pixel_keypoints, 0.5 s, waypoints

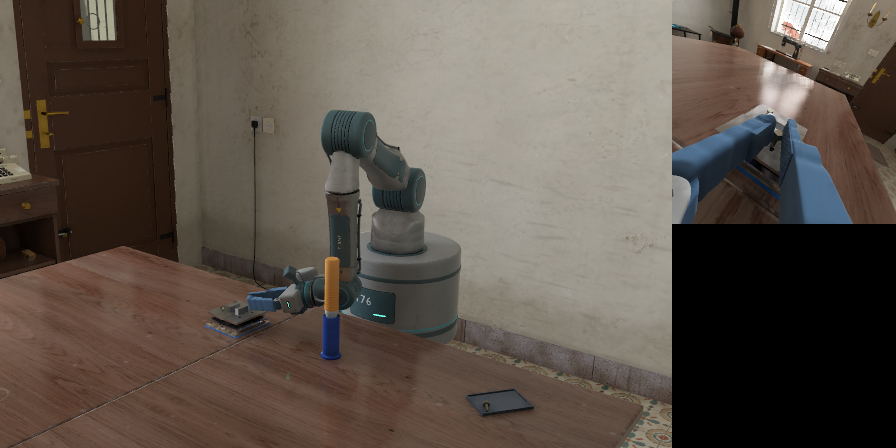R -209 191 1834, -92 13 38, 33 -30 90, 12. Base. Camera 1505, 1 -96 -27

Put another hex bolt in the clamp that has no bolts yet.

R458607500415616503419610499 B500500500
